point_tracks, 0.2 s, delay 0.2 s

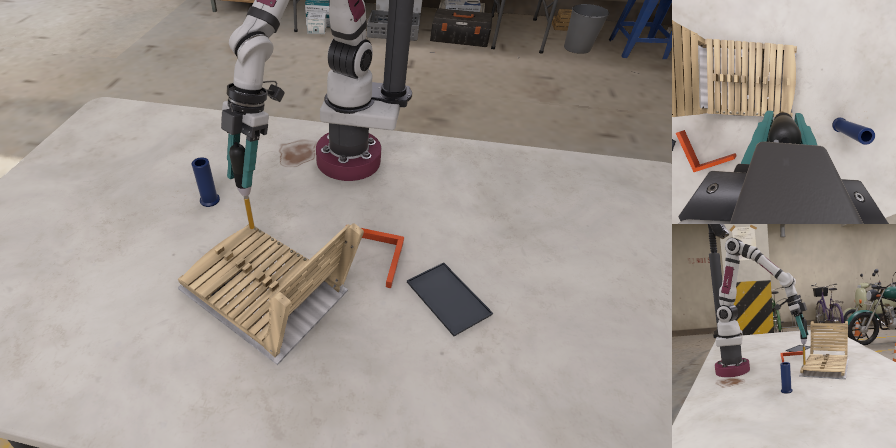R -185 -91 907, -18 84 52, -77 -45 45, 31. Camera 765, -1 -71 -70
0: (244.0, 115.9, 0.845)
1: (247.8, 181.0, 0.896)
2: (229.8, 170.2, 0.919)

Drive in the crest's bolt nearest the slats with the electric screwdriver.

0: (245.9, 113.9, 0.848)
1: (244.0, 175.6, 0.905)
2: (237.0, 171.4, 0.915)
